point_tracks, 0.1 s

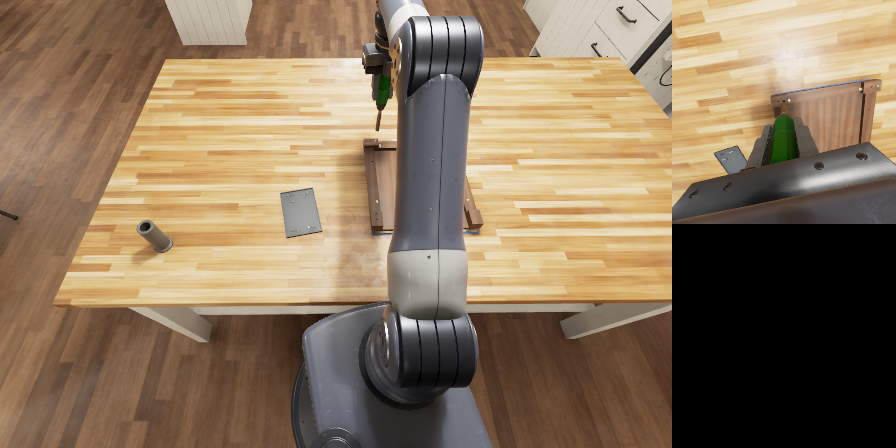R 120 -336 803, 0 51 86, 99 -14 8, 30. Base. Camera 1480, 0 -51 -86
0: (388.2, 46.1, 0.700)
1: (372.0, 93.6, 0.801)
2: (390.8, 91.6, 0.805)
base: (0.000, 0.000, 0.000)

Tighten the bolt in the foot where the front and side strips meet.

0: (387.3, 50.8, 0.710)
1: (377.0, 96.6, 0.812)
2: (384.5, 95.9, 0.813)
